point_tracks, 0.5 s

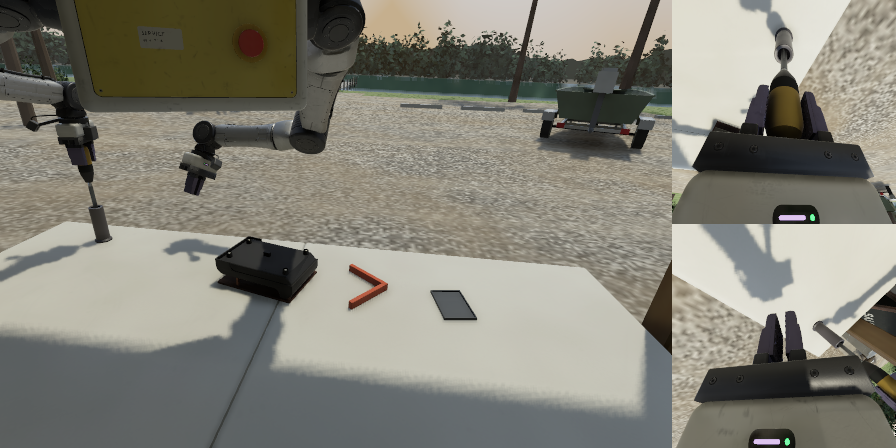R -436 -103 1087, -31 95 1, -53 -16 -84, 8. L -729 -188 1037, -3 92 40, -8 -40 91, 37. Base. Camera 1287, 3 -92 -40
0: (203.2, 151.3, 1.085)
1: (195.2, 190.2, 1.099)
2: (187.2, 188.0, 1.075)
10: (71.9, 115.0, 0.988)
11: (88.1, 155.7, 1.062)
12: (77.1, 160.4, 1.011)
base: (0.000, 0.000, 0.000)

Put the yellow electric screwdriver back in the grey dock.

0: (203.1, 151.3, 1.085)
1: (195.3, 190.2, 1.099)
2: (187.0, 188.0, 1.075)
10: (78.5, 141.1, 1.017)
11: (92.8, 179.6, 1.086)
12: (84.1, 184.2, 1.043)
